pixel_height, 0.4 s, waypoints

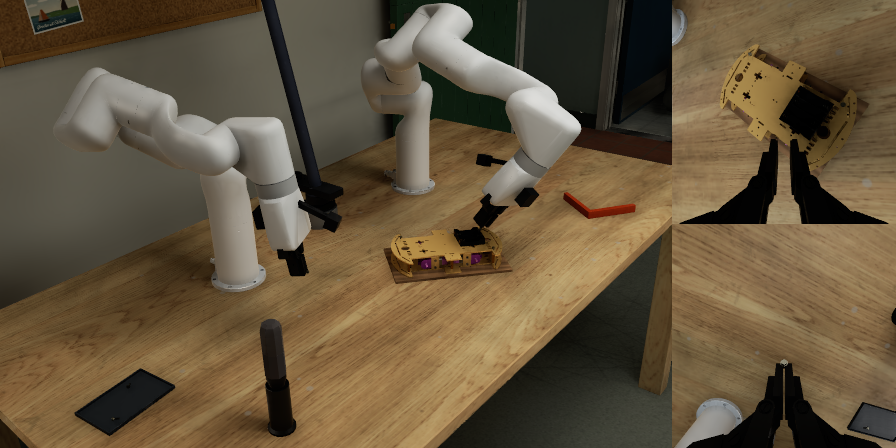R -113 647 1178, 15 99 -3, -31 2 -95, 2. L 296 687 1424, -51 83 20, 73 30 62, 13. Camera 815, -3 44 90, 100 6 0

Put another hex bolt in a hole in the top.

R366244165483480483498 L488218138512462526500
